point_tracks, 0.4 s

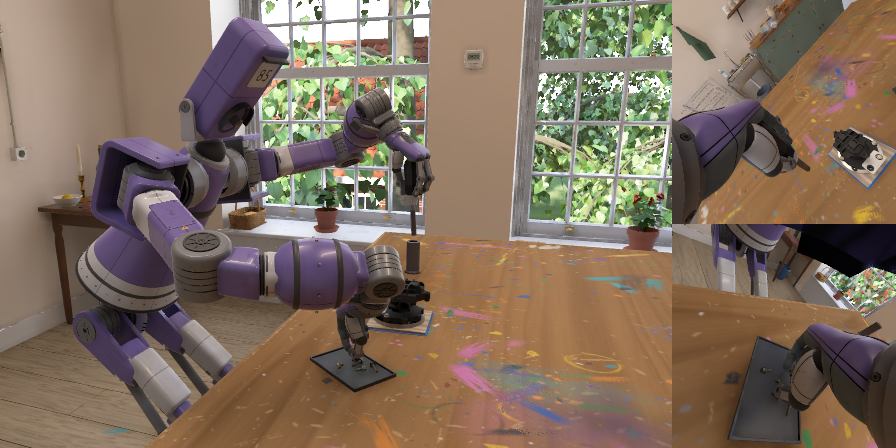R 29 248 1016, 2 97 23, -33 -21 92, 0, tips 18 36 106, 18 59 107, 6 43 74, -10 40 66. L 177 -80 1267, 6 96 27, -82 -11 56, 21, tips 15 -28 125, 24 -62 125, 7 -66 125, -10 -44 56. Base. Camera 1256, -1 -97 -22
0: (349.9, 294.2, 0.988)
1: (352.4, 356.2, 1.007)
2: (348.6, 351.6, 1.025)
3: (0.018, 0.036, 0.106)
4: (0.018, 0.059, 0.107)
5: (0.006, 0.043, 0.074)
6: (-0.010, 0.040, 0.066)
10: (409.0, 138.0, 1.234)
11: (402.4, 188.3, 1.278)
12: (417.9, 189.6, 1.255)
13: (0.015, -0.028, 0.125)
14: (0.024, -0.062, 0.125)
15: (0.007, -0.066, 0.125)
16: (-0.010, -0.044, 0.056)
base: (0.000, 0.000, 0.000)

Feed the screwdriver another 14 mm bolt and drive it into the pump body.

0: (346.3, 296.9, 0.991)
1: (349.9, 358.5, 1.010)
2: (343.5, 354.6, 1.026)
5: (0.006, 0.044, 0.074)
10: (408.9, 137.6, 1.233)
11: (405.2, 188.2, 1.273)
12: (414.9, 189.0, 1.259)
13: (0.017, -0.057, 0.114)
14: (0.023, -0.058, 0.124)
15: (0.005, -0.044, 0.114)
16: (-0.010, -0.043, 0.056)
